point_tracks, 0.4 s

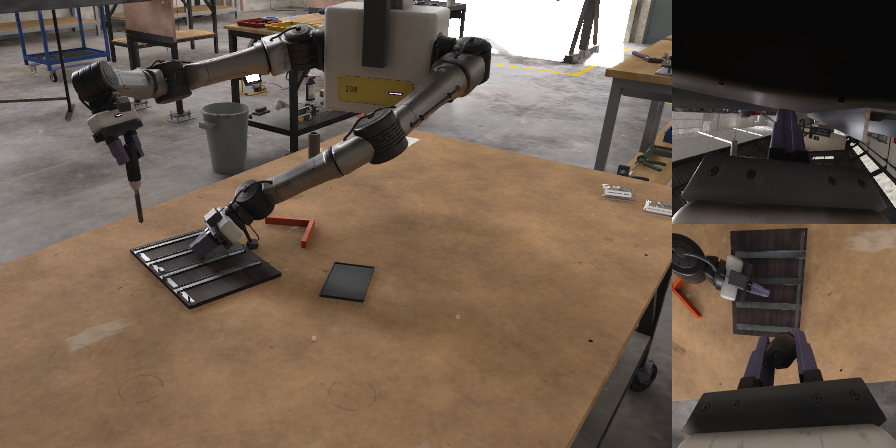R -455 -150 1359, 38 92 14, -63 37 -69, 27. L -319 58 1433, -75 66 -5, 40 39 -83, 0. Base. Camera 705, 2 -90 -43
0: (105.3, 103.6, 1.341)
1: (137.7, 151.8, 1.375)
2: (119.5, 158.0, 1.343)
10: (236.9, 213.9, 1.438)
11: (198.8, 249.8, 1.425)
12: (196.9, 246.1, 1.441)
base: (0.000, 0.000, 0.000)

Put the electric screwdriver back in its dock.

0: (106.1, 103.7, 1.343)
1: (133.4, 153.5, 1.367)
2: (125.6, 156.2, 1.353)
10: (237.7, 207.9, 1.434)
11: (200.1, 244.3, 1.421)
12: (198.2, 240.7, 1.437)
